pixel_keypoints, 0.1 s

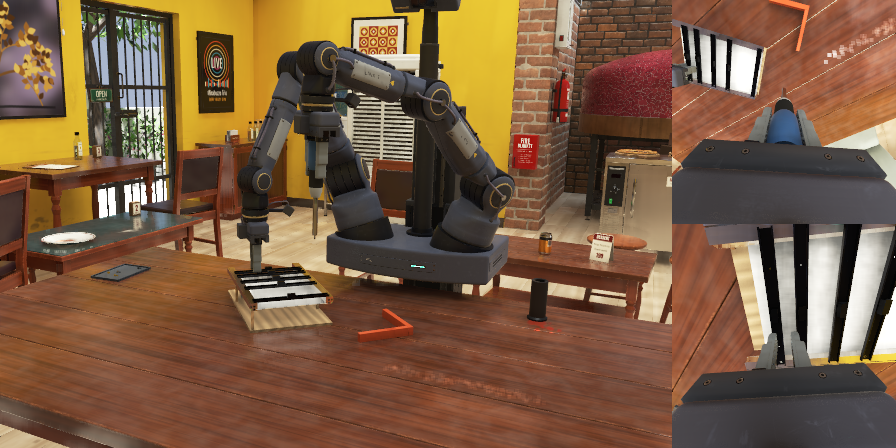R -207 108 1680, -1 98 20, 32 20 -93, 19. L -42 -108 1331, -3 98 21, 48 20 -86, 34. Base. Camera 535, 2 -98 -20

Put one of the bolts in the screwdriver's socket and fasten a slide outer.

R420506504418571504421577504 L481330500485420504475416497 B500500500
